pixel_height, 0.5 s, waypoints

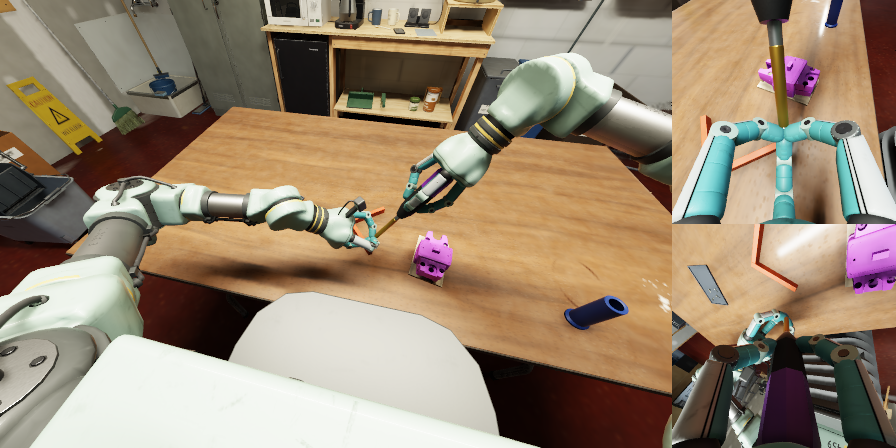R 158 328 325, -51 86 -3, 31 15 -94, 26, tips 0 -18 146, 20 12 147, -18 12 146. L 94 454 318, 84 55 7, 31 -36 -88, 0, tips 0 8 131, 6 -4 132, -7 -4 132. Base. Camera 559, 0 78 63, 100 0 0

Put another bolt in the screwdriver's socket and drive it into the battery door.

R414200233500500500485t503521488i461481470m535486476 L373239104500500500501t500496497i497502499m504502498 B500500500
